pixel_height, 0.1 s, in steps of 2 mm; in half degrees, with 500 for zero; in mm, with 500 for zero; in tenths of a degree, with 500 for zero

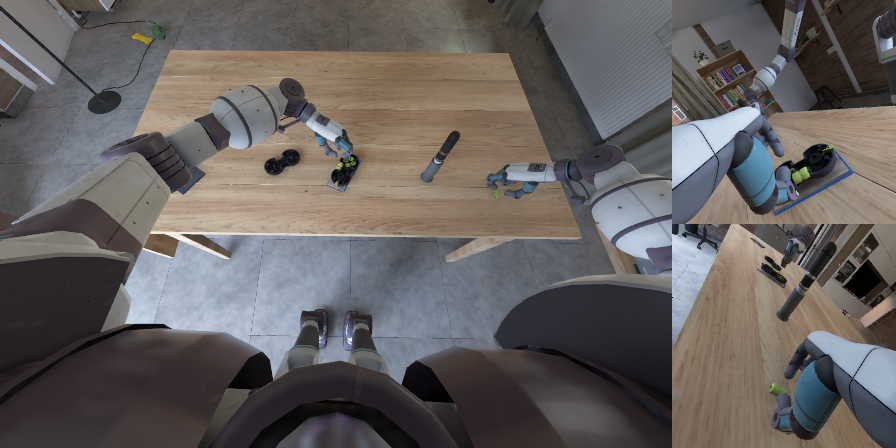R 597 718 410, 2 100 3, -84 0 54, 15, tips 24 33 133, 26 83 135, 9 54 93. L 18 673 526, 37 91 -19, -81 42 40, 9, tips 24 -38 133, 26 -79 135, 9 -54 93. Base. Camera 1504, 0 93 36, 100 0 0

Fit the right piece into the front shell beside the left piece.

R496192386496498502501t500500500i500499500m500500500 L340156415500500500501t500500500i500500500m500500500
